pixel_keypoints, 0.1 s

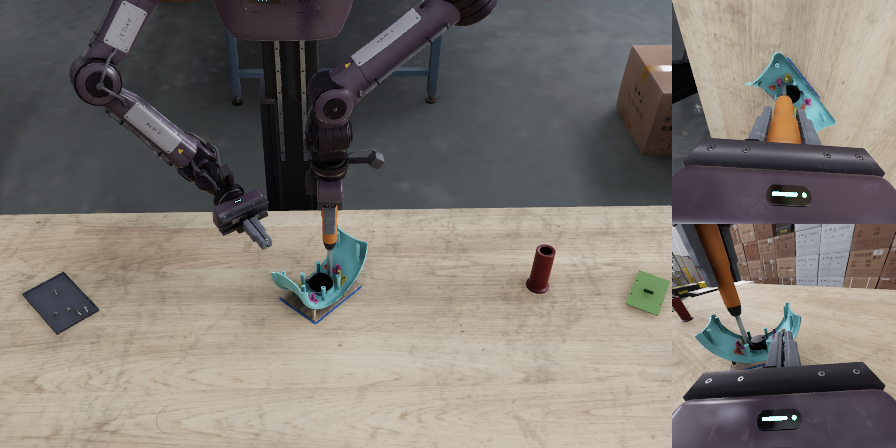R -147 36 1577, 58 64 -51, -81 39 -43, 2. L -12 -6 1511, -1 75 66, 1 66 -75, 35. Base. Camera 1176, 0 -75 -66

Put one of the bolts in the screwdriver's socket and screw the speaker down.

R399470500432523499425527501 L493424502493501511493490493 B500500500
